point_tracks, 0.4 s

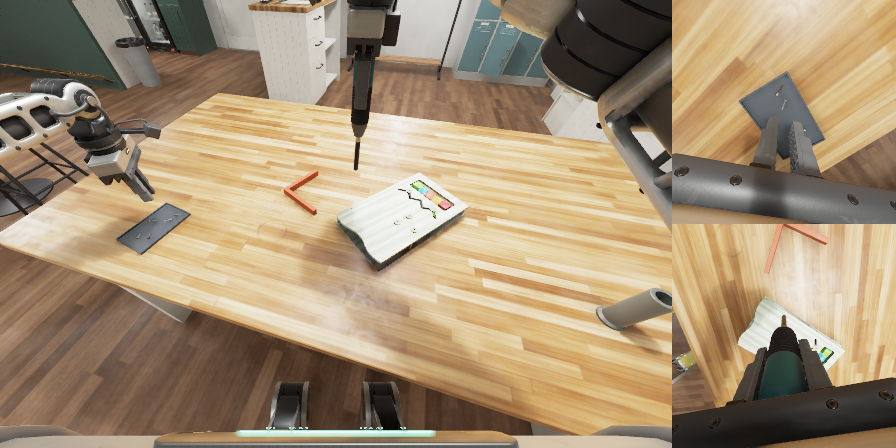R 47 -229 412, 0 64 76, 17 -75 64, 34. L -449 -73 545, 1 65 76, 34 72 -61, 14. Base. Head 0 50. Camera 472, 0 -64 -77
0: (368.7, 3.5, 0.320)
1: (359.4, 101.8, 0.394)
2: (362.4, 89.7, 0.429)
10: (107.6, 146.7, 0.454)
11: (144.9, 196.8, 0.535)
12: (147.3, 187.7, 0.556)
base: (0.000, 0.000, 0.000)
head: (0.000, 0.872)

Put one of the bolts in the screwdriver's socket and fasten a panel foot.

0: (370.2, 4.3, 0.320)
1: (361.5, 98.4, 0.405)
2: (362.6, 93.9, 0.418)
10: (113.3, 157.5, 0.470)
11: (148.7, 204.5, 0.551)
12: (150.8, 195.4, 0.572)
head: (0.001, 0.870)
